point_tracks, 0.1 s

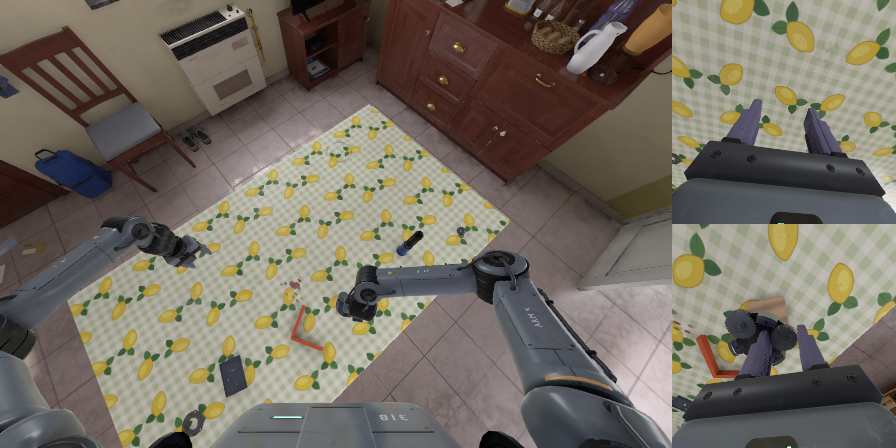R 73 300 813, 0 36 93, 99 12 -4, 38. L -501 124 821, 1 37 93, 70 -66 26, 60. Base. Head 0 69. Camera 982, 0 -36 -93
0: (358.3, 305.1, 0.701)
1: (347.1, 304.7, 0.814)
2: (362.9, 306.8, 0.812)
10: (176.6, 248.0, 0.709)
11: (207.7, 249.1, 0.831)
12: (188.8, 264.5, 0.810)
base: (0.000, 0.000, 0.000)
head: (0.000, 1.200)

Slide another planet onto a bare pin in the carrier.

0: (358.2, 305.2, 0.702)
1: (345.2, 304.4, 0.816)
2: (364.8, 307.1, 0.813)
10: (176.4, 248.0, 0.709)
11: (207.5, 249.1, 0.831)
12: (188.6, 264.5, 0.810)
head: (-0.002, 1.200)
